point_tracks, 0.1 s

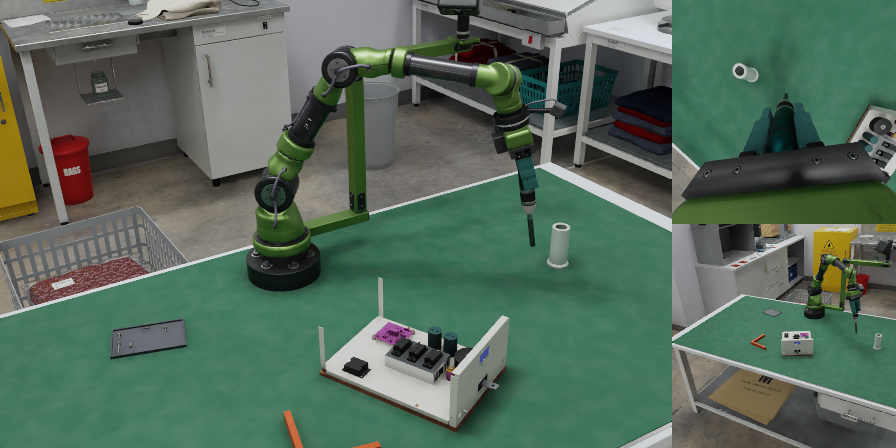R 388 -90 1536, 34 84 43, -5 47 -88, 30. Camera 905, -4 -89 -46
0: (513.2, 124.9, 1.485)
1: (525.5, 173.0, 1.558)
2: (529.7, 183.4, 1.514)

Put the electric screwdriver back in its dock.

0: (523.1, 117.0, 1.519)
1: (536.9, 166.4, 1.581)
2: (539.3, 170.4, 1.563)
